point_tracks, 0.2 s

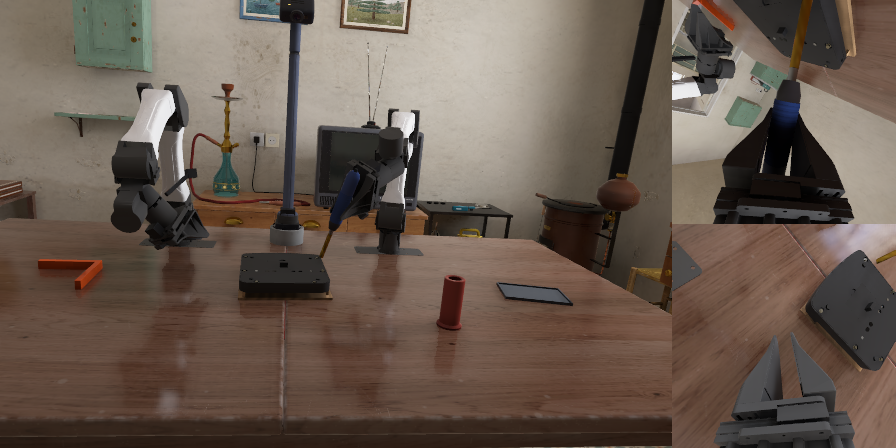R -316 23 1102, 49 68 54, 84 -21 -50, 18. L 6 -25 1067, -70 46 -54, 71 53 -47, 30. Camera 386, 7 -97 -23
0: (165.9, 196.8, 1.037)
1: (195.5, 234.5, 1.112)
2: (206.7, 231.3, 1.093)
10: (372.5, 189.9, 1.132)
11: (345.6, 217.7, 1.055)
12: (330.1, 206.3, 1.079)

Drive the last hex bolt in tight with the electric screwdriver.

0: (165.9, 196.7, 1.037)
1: (195.5, 234.5, 1.112)
2: (206.7, 231.3, 1.093)
10: (369.3, 185.5, 1.120)
11: (343.7, 212.4, 1.039)
12: (330.2, 204.8, 1.058)
